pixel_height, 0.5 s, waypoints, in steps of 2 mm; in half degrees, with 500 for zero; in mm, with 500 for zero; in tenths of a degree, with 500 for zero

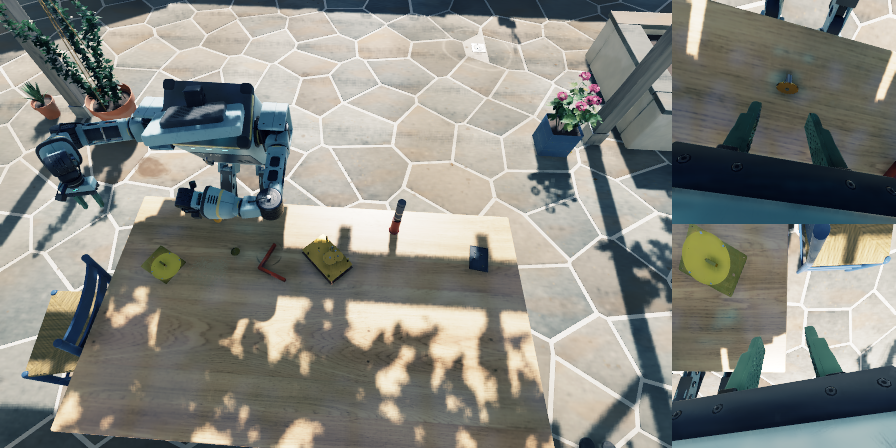R -918 1150 751, 0 99 -13, -99 -3 -17, 47. L -543 1301 810, 2 95 31, 100 0 -7, 52. Base. Camera 2187, 0 86 50, 100 0 0

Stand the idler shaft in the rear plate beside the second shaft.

L211222413564502495500 B500500500
